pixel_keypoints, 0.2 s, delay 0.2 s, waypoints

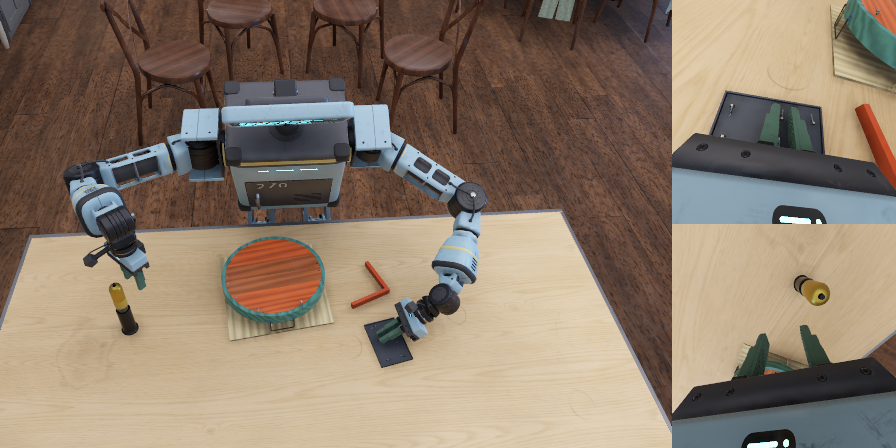R -524 144 1588, -3 69 72, -77 -47 43, 44. L 134 321 1751, -81 53 25, -26 -70 67, 13. Base. Camera 1495, 3 -70 -71

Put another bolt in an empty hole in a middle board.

R289535500307590500292571500 L580636503544660503547674503 B500500500
